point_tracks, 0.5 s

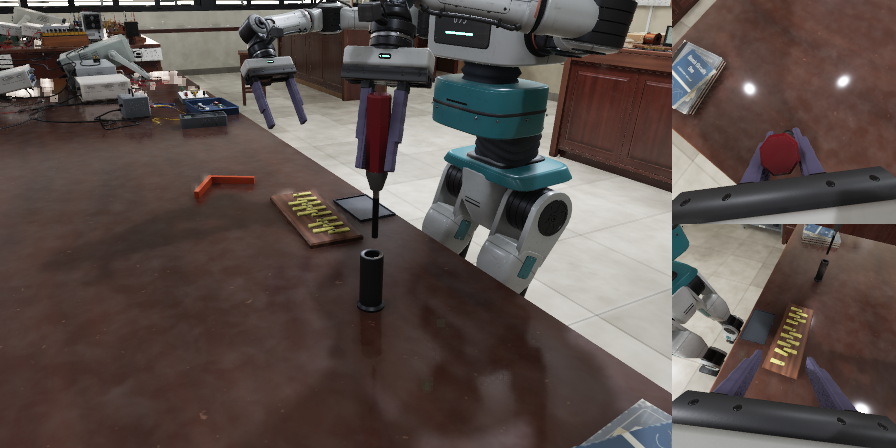R -123 -259 1300, 34 93 -15, -83 23 -51, 80. L 60 -93 783, -12 99 9, -93 -14 33, 33. Base. Camera 489, 0 -91 -40
0: (270.3, 77.1, 1.318)
1: (303.1, 117.2, 1.326)
2: (268.0, 122.1, 1.275)
10: (385.1, 80.9, 0.772)
11: (357.8, 159.7, 0.791)
12: (391.8, 163.4, 0.774)
base: (0.000, 0.000, 0.000)

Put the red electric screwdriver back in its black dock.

0: (270.5, 76.9, 1.318)
1: (303.2, 117.0, 1.326)
2: (268.1, 122.0, 1.275)
10: (382.7, 95.2, 0.782)
11: (366.2, 173.9, 0.795)
12: (378.8, 175.4, 0.788)
